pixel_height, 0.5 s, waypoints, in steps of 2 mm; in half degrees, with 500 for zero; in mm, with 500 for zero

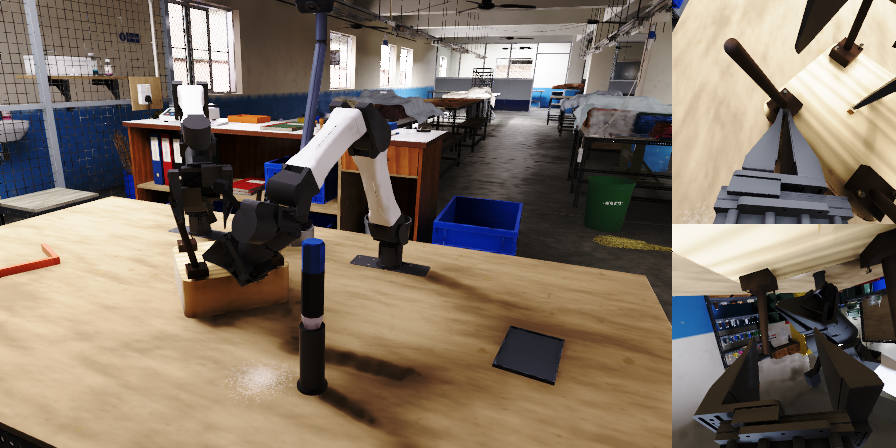R -261 290 898, 27 42 -87, 96 0 30, 74. L -243 334 845, -75 62 25, 44 17 88, 6. Camera 1220, 0 30 95, 100 -2 0

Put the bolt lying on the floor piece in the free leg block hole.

R204224465 L207256441500499498494
